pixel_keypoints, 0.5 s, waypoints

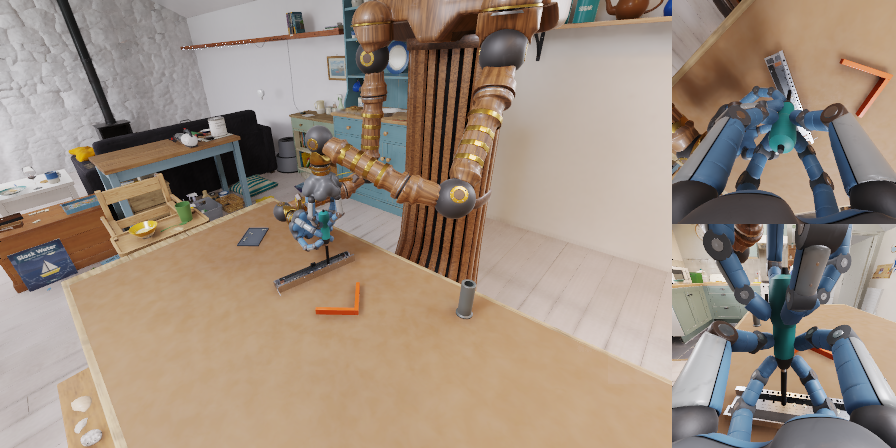R -39 44 1153, 63 33 -70, -49 87 -3, 34, tips 0 -30 173, 28 3 172, 4 24 170, -23 -3 171. L -40 -14 1115, 3 82 57, 83 30 -48, 29, tips 0 24 178, 24 0 179, 0 -24 179, -24 1 176. Base. Camera 737, -7 -87 -49

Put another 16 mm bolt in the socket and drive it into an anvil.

R469500501491510501485525501t500503498i493500496m498495498r504501498 L485447501491496505484491498t500469481i456497466m498543467r539502473 B500500500
